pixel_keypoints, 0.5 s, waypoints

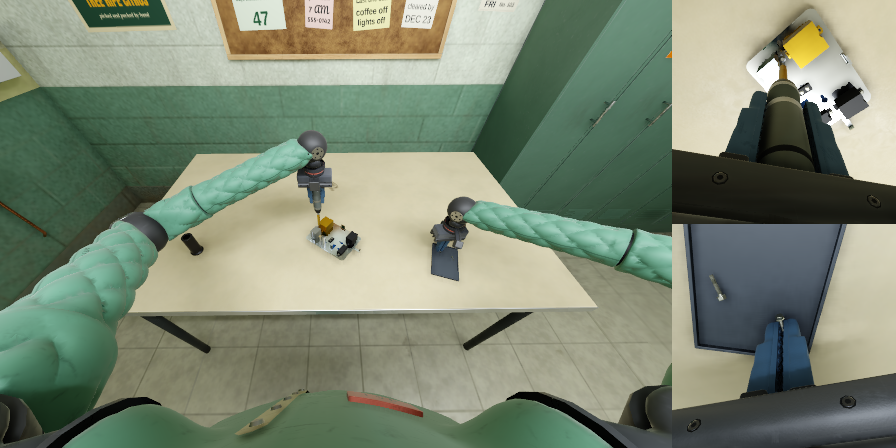R 408 94 881, -1 67 75, -100 5 -6, 2. L -68 -89 805, 0 65 76, 100 -1 1, 29. Base. Head -1 47. Camera 732, 0 -67 -74

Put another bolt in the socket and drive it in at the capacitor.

R615501490607531492598532491 L485417494490459495484459495 B500500500
